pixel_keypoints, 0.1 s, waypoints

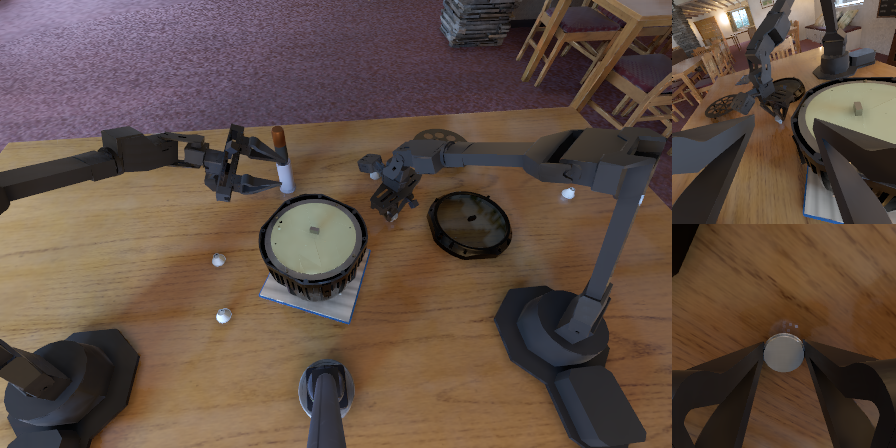R 145 -26 804, 0 59 81, -70 58 -42, 31. L -116 -103 614, 95 17 25, -8 94 -33, 48. Head -6 54. Camera 659, 0 -59 -81

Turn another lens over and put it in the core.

R562435500559477498549490502 L377412454435474458446422454 E503500
